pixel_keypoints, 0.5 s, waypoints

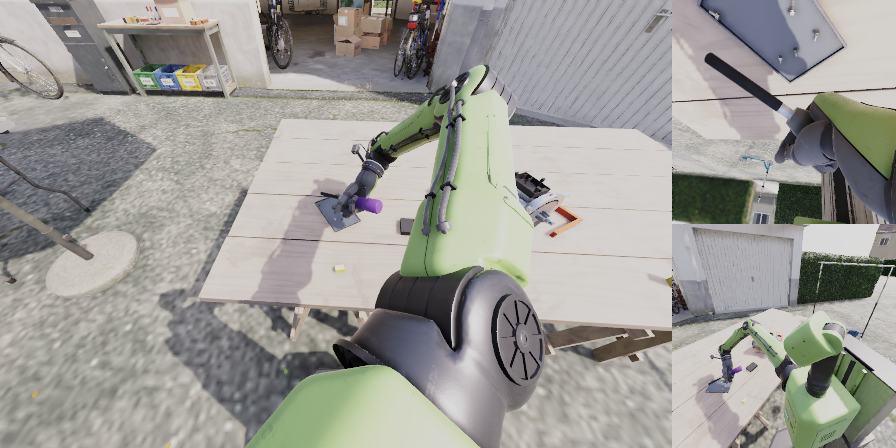R -2 -45 598, -72 44 -53, 9 82 56, 0, tips 10 58 120, 19 46 119, 5 46 75, -9 35 64. Base. Head -48 50. Camera 552, 0 -64 -76

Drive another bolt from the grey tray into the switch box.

R525469564498489571499497570t513527483i502489494m500499497r500502497 B500500500 E500500
